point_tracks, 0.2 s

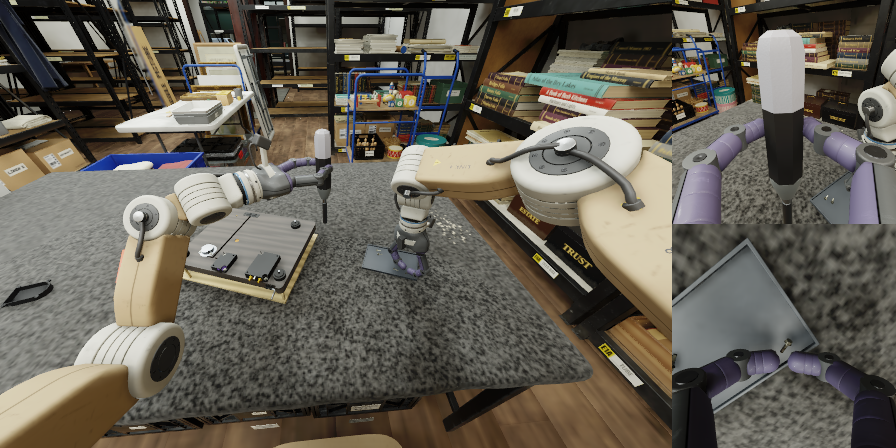R 189 127 599, 8 82 56, 58 42 -70, 6, tips 0 -12 130, 0 11 130. L -33 -126 486, 77 -37 51, 63 48 -61, 25, tips 0 21 145, 0 -21 146. Base. Head -4 39. Camera 1251, 0 -77 -63
0: (410.2, 234.8, 0.532)
1: (401.7, 267.7, 0.608)
2: (409.4, 273.1, 0.590)
3: (0.000, -0.012, 0.130)
4: (0.000, 0.011, 0.130)
10: (268.7, 180.0, 0.425)
11: (326.3, 168.5, 0.473)
12: (313.9, 161.8, 0.500)
13: (0.000, 0.021, 0.145)
14: (0.000, -0.021, 0.146)
base: (0.000, 0.000, 0.000)
head: (-0.076, 0.682)

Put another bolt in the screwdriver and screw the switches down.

0: (409.6, 238.0, 0.537)
1: (401.2, 270.2, 0.613)
2: (409.0, 275.5, 0.596)
10: (268.9, 179.6, 0.425)
11: (324.2, 167.0, 0.478)
12: (316.0, 162.6, 0.496)
13: (0.000, -0.008, 0.132)
14: (0.000, 0.024, 0.117)
head: (-0.079, 0.683)
